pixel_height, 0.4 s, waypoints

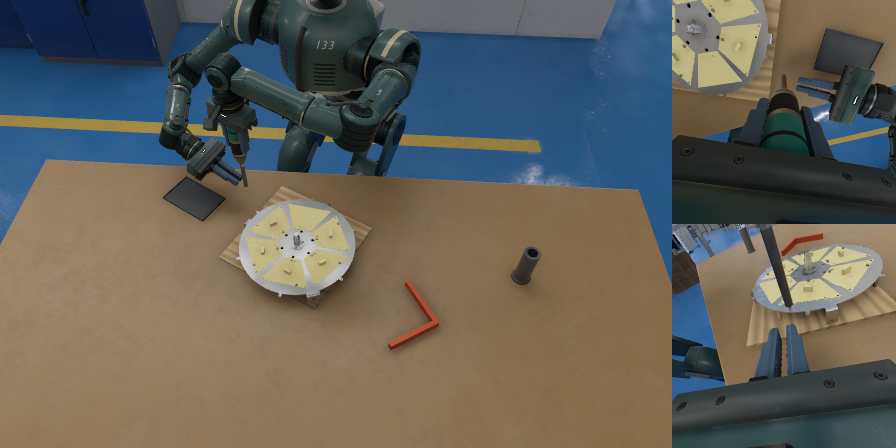R -267 1088 982, 83 31 -47, -51 6 -86, 8. L -235 926 947, 0 100 0, -82 0 57, 36. Base. Camera 1173, 0 80 61, 100 0 0

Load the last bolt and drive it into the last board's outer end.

R222162099548518519501 L245169229500459499487 B500500500
